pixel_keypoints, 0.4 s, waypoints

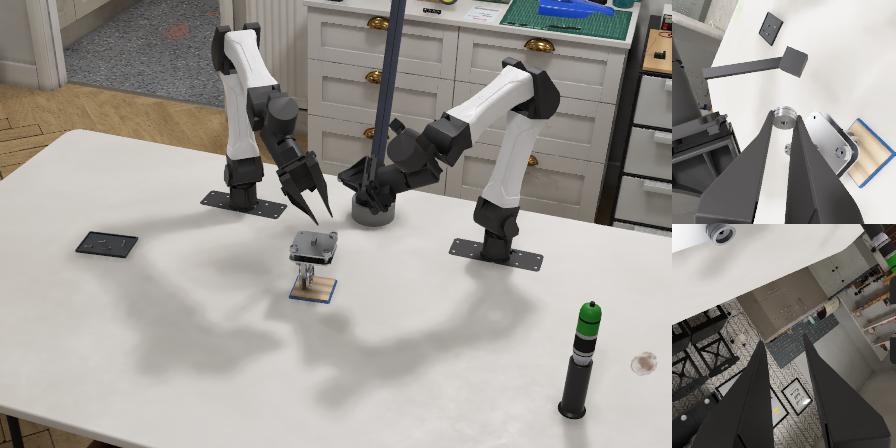R -26 -16 1811, 47 78 -41, 87 -49 5, 28. L 19 -92 1883, -87 23 43, 47 63 61, 16. Camera 1150, 2 -85 -53

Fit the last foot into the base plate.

R457398520486444502501420504 L579392476522410471516399469
